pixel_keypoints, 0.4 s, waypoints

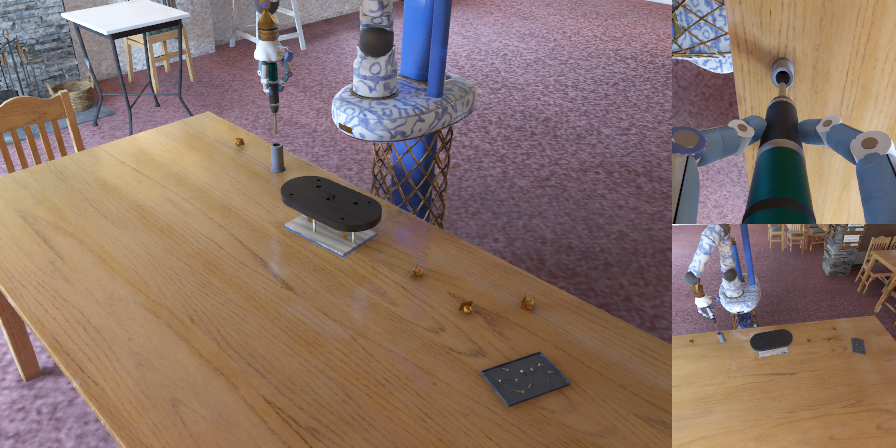R -192 -408 1855, 1 85 53, -97 13 -19, 22, tips 0 -23 146, 15 11 146, -13 8 146. Base. Camera 933, 0 -84 -54

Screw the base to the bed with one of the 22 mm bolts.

R433234498441293498430295499t500530482i466478470m535481469 B500500500
